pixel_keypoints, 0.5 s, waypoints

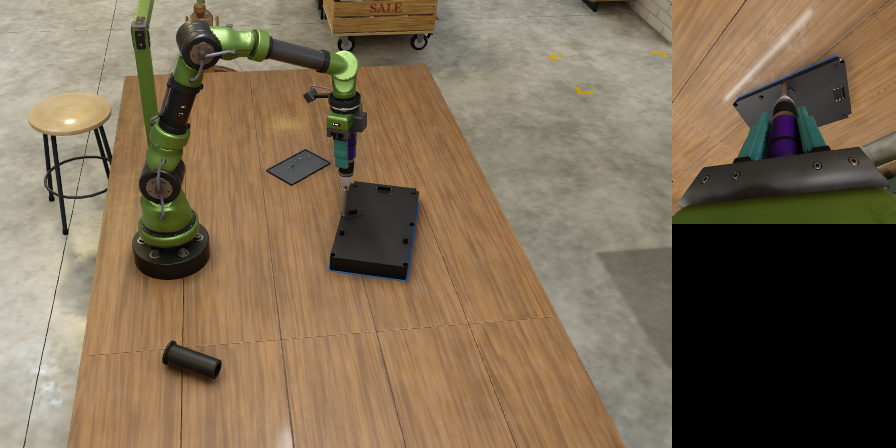R 22 -149 1734, 3 81 59, 37 -55 75, 38. Camera 1902, 3 -79 -61

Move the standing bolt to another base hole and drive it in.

R509328501503407504515393498
